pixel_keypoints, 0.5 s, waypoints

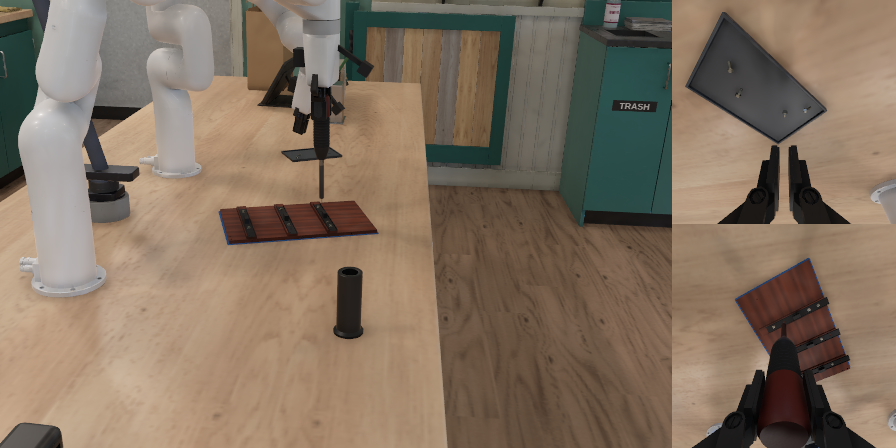R -30 -245 1554, -1 93 36, -22 35 -91, 34. L -96 -274 2045, -24 84 48, -40 36 -84, 8. Camera 593, 2 -93 -37

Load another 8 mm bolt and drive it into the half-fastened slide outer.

R484245503485331493482334513 L474289500461353498467347502
